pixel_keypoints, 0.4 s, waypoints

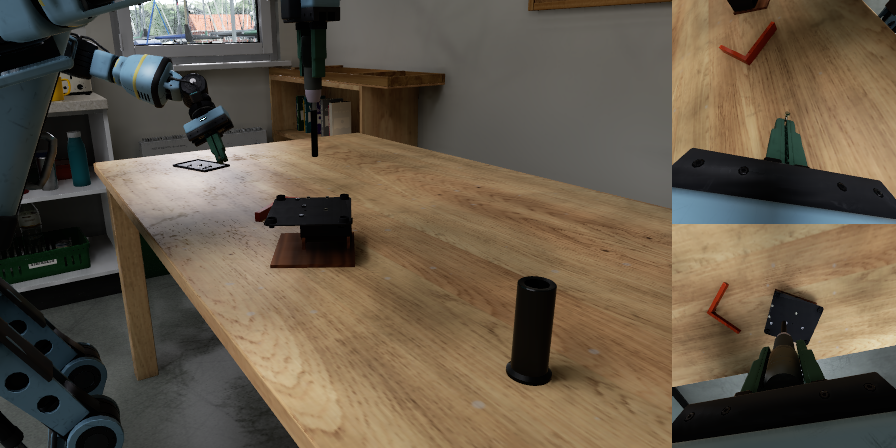R -39 -254 932, 2 95 31, 49 26 -83, 35. L -285 -165 1412, 40 86 -32, -89 45 10, 2. Base. Camera 356, -2 -95 -31

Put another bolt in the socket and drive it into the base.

R473151500473267485478268515 L377354453393405434398400437
